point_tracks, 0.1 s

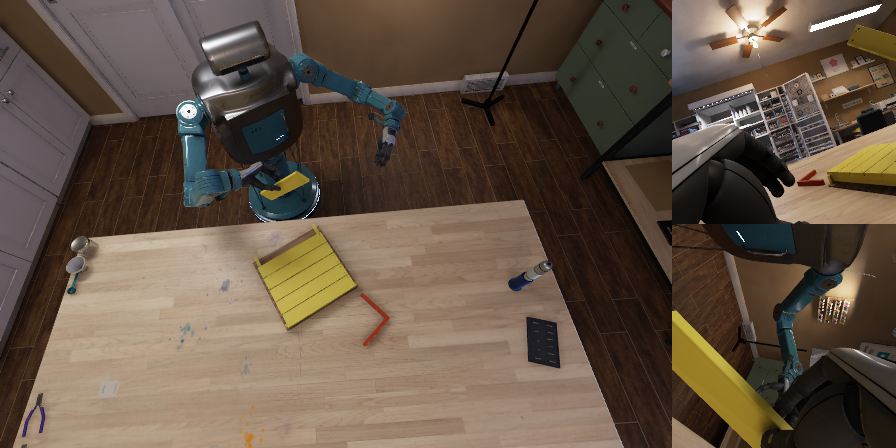R -193 -132 1034, 80 39 45, 25 -90 36, 5, tips 15 35 124, 20 56 125, 4 56 125. L 168 -249 1225, -34 87 36, -11 -42 90, 36, tips 15 -21 124, 21 -73 126, 4 -72 125. Base. Camera 1157, -6 -45 -89
0: (243.7, 166.4, 0.980)
1: (276.0, 186.8, 1.029)
2: (278.4, 180.2, 1.038)
3: (0.015, 0.035, 0.124)
4: (0.020, 0.056, 0.125)
5: (0.004, 0.056, 0.125)
10: (389.7, 130.8, 1.181)
11: (375.7, 158.6, 1.250)
12: (379.0, 162.0, 1.200)
13: (0.015, -0.021, 0.124)
14: (0.021, -0.073, 0.126)
15: (0.004, -0.072, 0.125)
base: (0.000, 0.000, 0.000)

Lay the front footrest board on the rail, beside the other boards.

0: (243.9, 166.4, 0.981)
1: (276.3, 186.2, 1.031)
2: (278.2, 181.2, 1.038)
3: (0.016, 0.051, 0.119)
4: (0.020, 0.044, 0.120)
5: (0.005, 0.051, 0.123)
13: (0.015, -0.020, 0.124)
